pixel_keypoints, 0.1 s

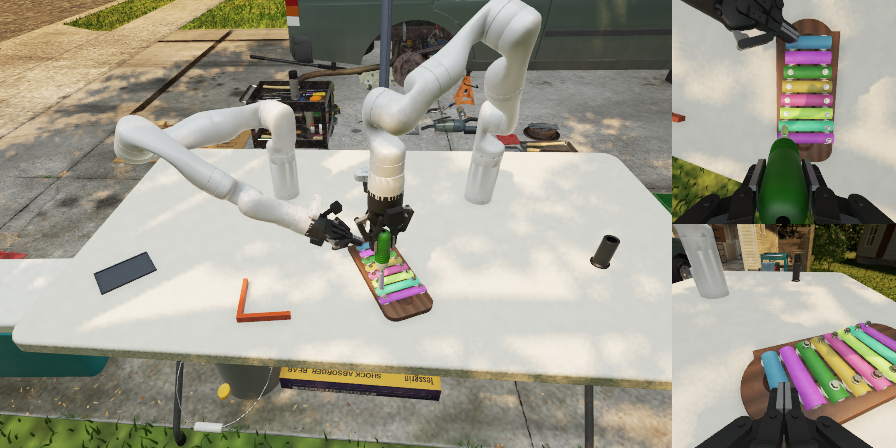R 55 46 1135, 90 34 26, -1 63 -78, 0. L 107 38 907, 3 78 63, 94 -23 24, 36. Camera 790, -3 -78 -62

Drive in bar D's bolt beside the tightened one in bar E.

R480504502518522502518529503 L548461503555522501536529504
